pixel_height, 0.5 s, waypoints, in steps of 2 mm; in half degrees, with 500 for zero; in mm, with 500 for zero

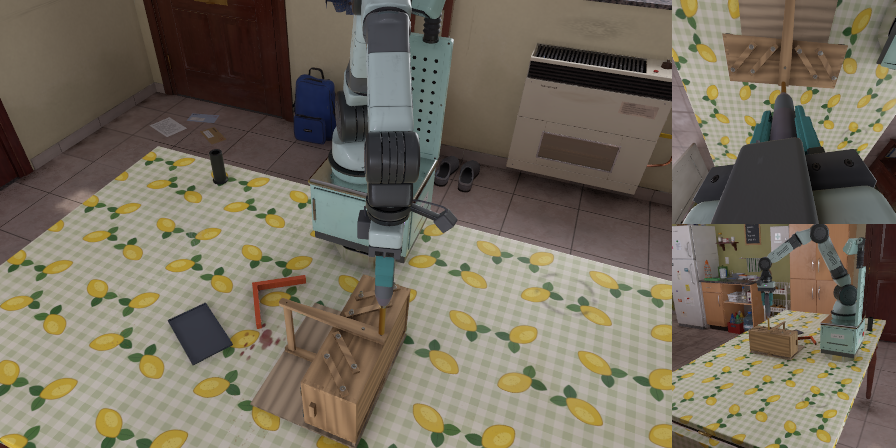R 72 637 634, 0 100 0, 16 0 99, 32. Camera 1735, -1 64 76, 100 2 0

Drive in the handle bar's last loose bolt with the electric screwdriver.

R384271548500500500486
